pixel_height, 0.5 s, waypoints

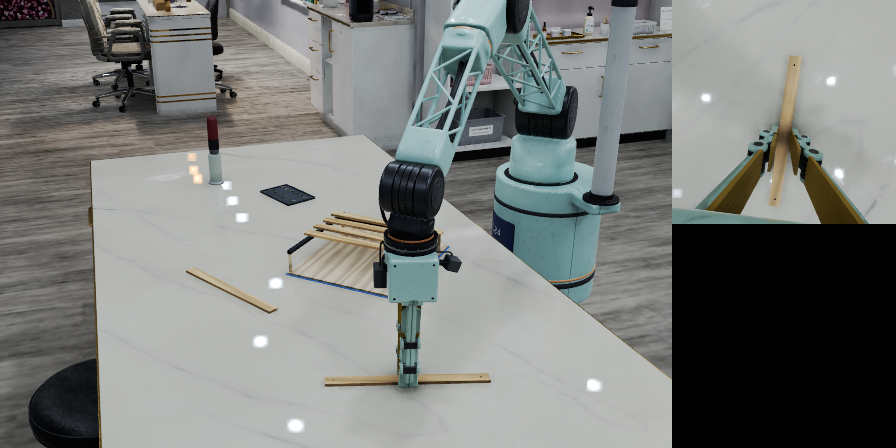R 116 762 1187, 0 100 0, 2 0 -100, 21. Base. Camera 786, 0 38 93, 100 1 0

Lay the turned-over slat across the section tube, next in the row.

R403347057500503500488 B500500500
